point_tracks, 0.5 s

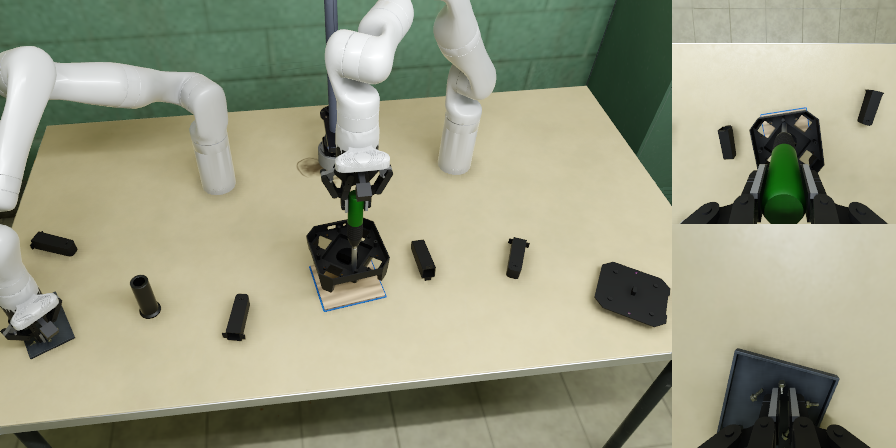R -632 232 1284, -5 65 76, -65 56 -52, 7. L 38 -46 1140, 1 68 73, -99 9 -7, 31. Camera 1121, -1 -68 -73
0: (21.8, 300.3, 1.192)
1: (47.1, 326.9, 1.291)
2: (35.6, 335.2, 1.276)
10: (356.1, 150.7, 1.052)
11: (341.7, 200.1, 1.139)
12: (368.1, 197.8, 1.142)

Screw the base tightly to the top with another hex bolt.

0: (22.2, 300.8, 1.194)
1: (45.9, 328.3, 1.291)
2: (37.5, 334.3, 1.280)
10: (356.1, 152.0, 1.053)
11: (349.8, 200.6, 1.141)
12: (360.1, 199.7, 1.142)
